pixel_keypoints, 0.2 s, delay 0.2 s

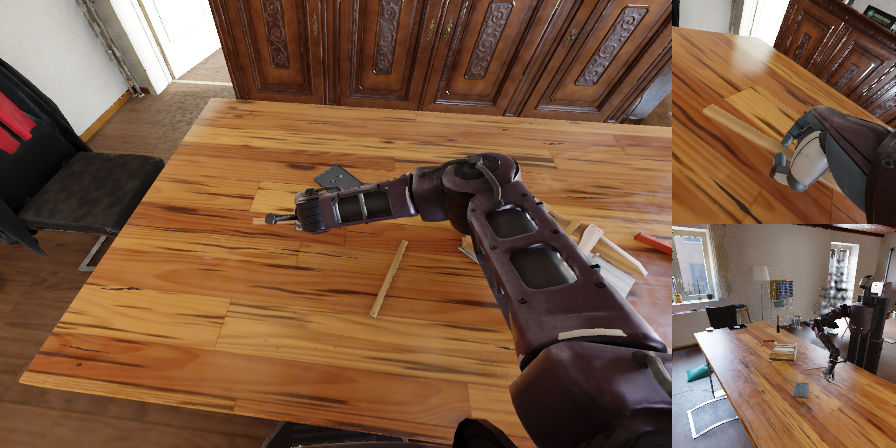R -92 -8 712, -25 53 81, -3 -84 54, 4, tips 15 26 90, 15 48 92, 6 38 53, -9 36 47, -18 35 43. Base. Head -4 53. Camera 612, 0 -60 -80

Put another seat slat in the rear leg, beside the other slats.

R467421435458479447458469442t501507497i501493497m500500500r500500500l501499500 B500500500
